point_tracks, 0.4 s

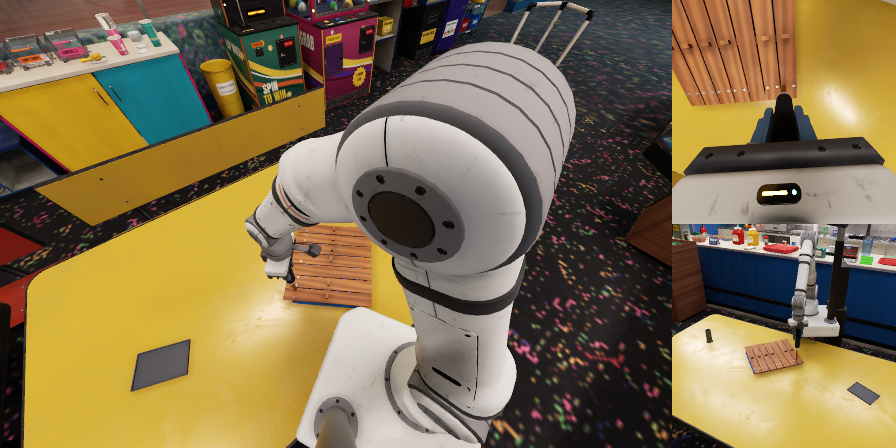R -134 130 627, -1 57 82, -8 82 -57, 29. Base. Head 22 55. Camera 785, 0 -57 -82
0: (278.4, 248.8, 0.529)
1: (288.7, 261.3, 0.641)
2: (285.2, 277.8, 0.613)
base: (0.000, 0.000, 0.000)
head: (0.391, 0.959)

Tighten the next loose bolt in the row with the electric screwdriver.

0: (278.5, 249.7, 0.532)
1: (287.9, 266.7, 0.636)
2: (286.4, 273.4, 0.625)
base: (0.000, 0.000, -0.001)
head: (0.390, 0.958)
